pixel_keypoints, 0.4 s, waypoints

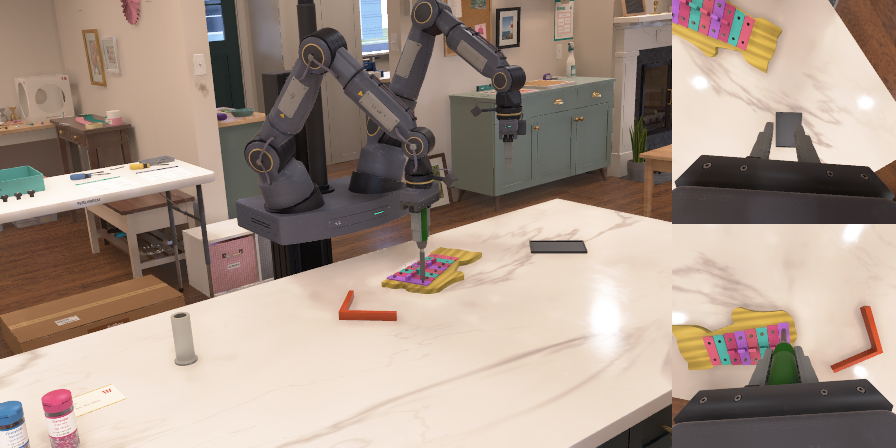R 206 25 1763, 6 96 29, -57 27 -77, 29. L 467 -166 1970, 7 96 27, 26 -28 92, 30. Base. Camera 1434, -7 -96 -28

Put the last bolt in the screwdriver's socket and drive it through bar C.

R582446501585516495581519507 L670341500671405500670410500 B500500500
